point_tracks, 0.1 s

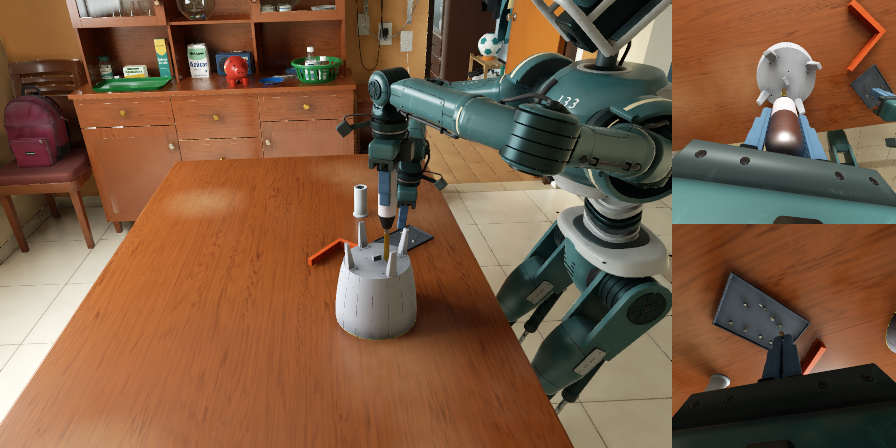R 175 -1 1328, -6 87 48, -9 48 -88, 2. L 102 -57 972, 3 88 48, 35 -46 82, 36. Base. Camera 716, -3 -88 -48
0: (406.6, 181.5, 1.270)
1: (400.6, 220.7, 1.338)
2: (400.8, 224.6, 1.319)
10: (388.2, 134.3, 0.915)
11: (391.0, 187.8, 0.995)
12: (383.3, 199.6, 0.949)
base: (0.000, 0.000, 0.000)

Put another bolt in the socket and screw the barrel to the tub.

0: (404.0, 179.2, 1.243)
1: (400.6, 219.4, 1.310)
2: (398.8, 222.9, 1.293)
10: (388.3, 133.6, 0.914)
11: (388.6, 190.7, 0.980)
12: (385.8, 195.0, 0.963)
